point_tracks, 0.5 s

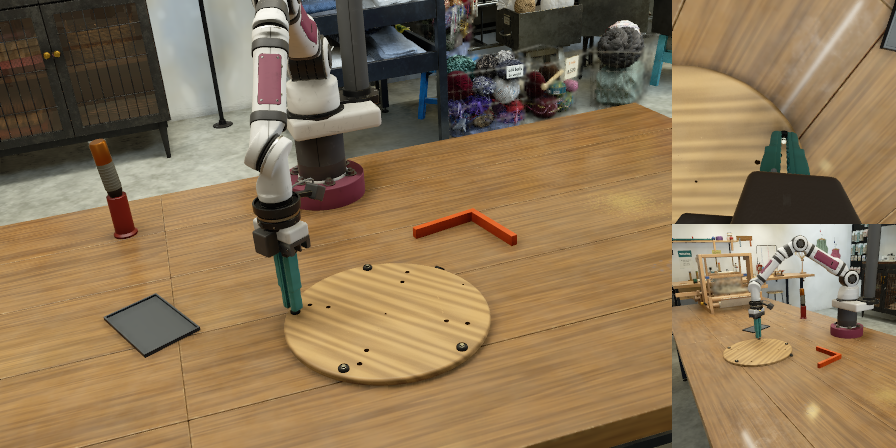R -67 118 1125, 11 89 44, -70 -25 67, 6. Camera 634, -10 -89 -45
0: (280.2, 230.4, 1.072)
1: (297.0, 302.4, 1.116)
2: (285.9, 297.1, 1.134)

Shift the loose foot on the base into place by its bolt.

0: (279.4, 231.1, 1.070)
1: (295.0, 302.7, 1.116)
2: (286.3, 298.5, 1.130)
